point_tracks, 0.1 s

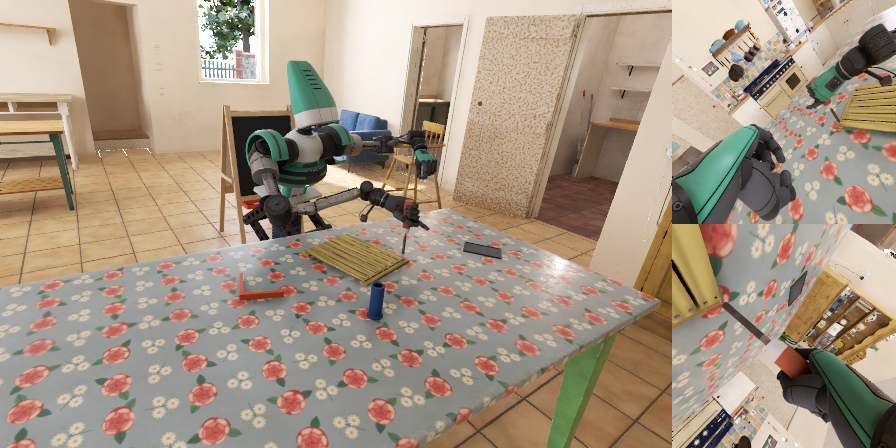R 280 -2 1321, 44 50 -75, 83 9 55, 0, tips 33 78 95, 29 110 121, 5 34 70, -9 30 66, -21 29 65. L 362 -182 1588, 0 99 13, -22 -13 97, 3, tips 18 -34 107, 18 -60 108, 6 -43 74, -10 -40 66, -21 -39 59. Base. Camera 1424, 6 -92 -38
0: (396.0, 206.3, 1.411)
1: (413.1, 222.1, 1.316)
2: (417.2, 222.7, 1.327)
3: (0.033, 0.078, 0.095)
4: (0.029, 0.110, 0.121)
5: (0.005, 0.034, 0.070)
6: (-0.009, 0.030, 0.066)
7: (-0.021, 0.029, 0.065)
10: (422.2, 150.6, 1.572)
11: (420.2, 179.6, 1.599)
12: (422.6, 179.7, 1.577)
13: (0.018, -0.034, 0.107)
14: (0.018, -0.060, 0.108)
15: (0.006, -0.043, 0.074)
16: (-0.010, -0.040, 0.066)
17: (-0.021, -0.039, 0.059)
base: (0.000, 0.000, 0.000)

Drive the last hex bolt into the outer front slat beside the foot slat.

0: (395.7, 207.0, 1.412)
1: (412.7, 223.1, 1.317)
2: (416.8, 223.6, 1.328)
3: (0.032, 0.078, 0.094)
4: (0.028, 0.110, 0.122)
5: (0.005, 0.045, 0.057)
6: (-0.011, 0.043, 0.053)
7: (-0.023, 0.041, 0.046)
10: (422.2, 150.5, 1.572)
11: (420.2, 179.5, 1.599)
12: (422.6, 179.6, 1.577)
14: (0.018, -0.060, 0.107)
15: (0.006, -0.044, 0.074)
